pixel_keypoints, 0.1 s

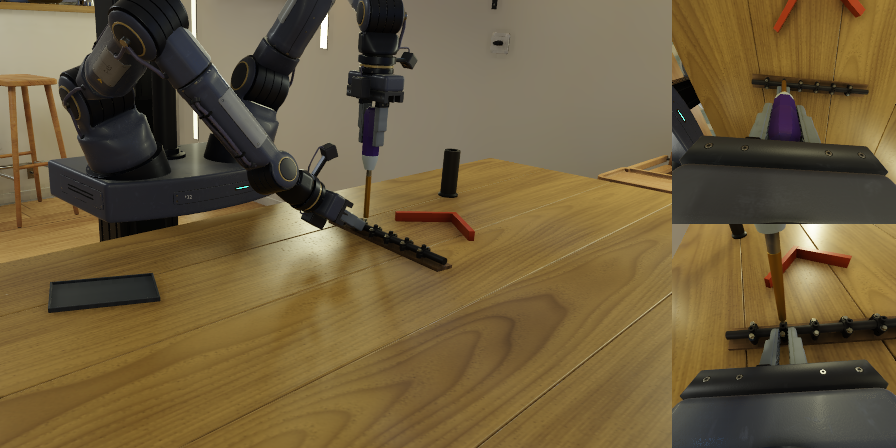R 37 -3 1259, 65 38 65, 60 27 -75, 11. L 67 -163 1224, -6 95 30, 60 28 -75, 31. Base. Camera 397, 5 -95 -30

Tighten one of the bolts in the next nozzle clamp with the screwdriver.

R477460500514495499522500502 L539275501538373510530370491 B500500500
